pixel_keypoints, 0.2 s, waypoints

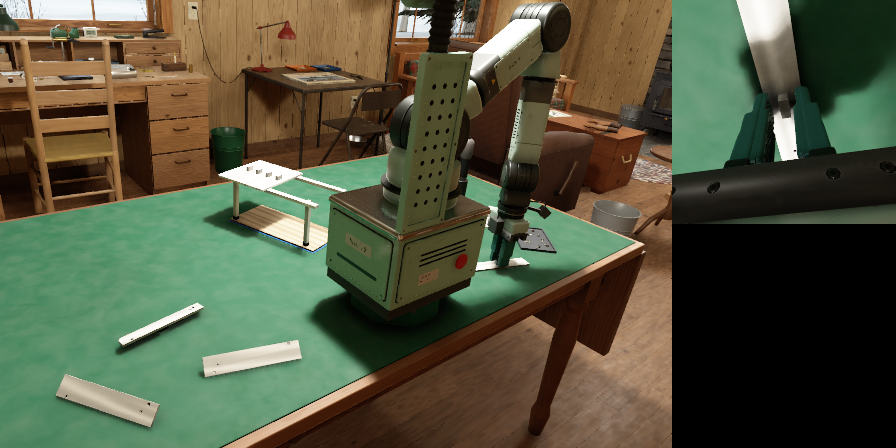R 415 87 1331, -8 90 42, 33 43 -84, 22. Camera 1392, 8 -90 -42

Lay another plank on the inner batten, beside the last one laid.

R671487501659548494662554508
